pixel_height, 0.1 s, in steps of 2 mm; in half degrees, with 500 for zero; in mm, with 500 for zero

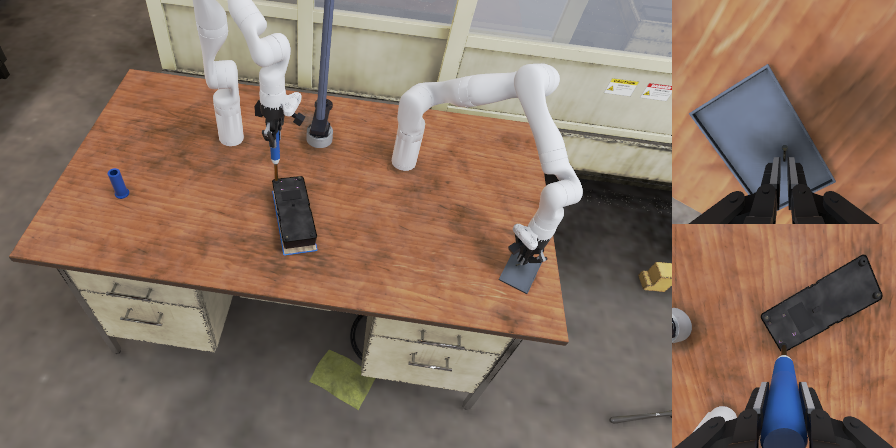R -128 1122 1210, 0 100 0, -31 0 -95, 30. L 675 1349 945, 0 100 0, -46 0 89, 7. Camera 2151, 4 79 62, 100 -5 0

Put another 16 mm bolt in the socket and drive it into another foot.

R274137512500500500470 L523257401500500500502
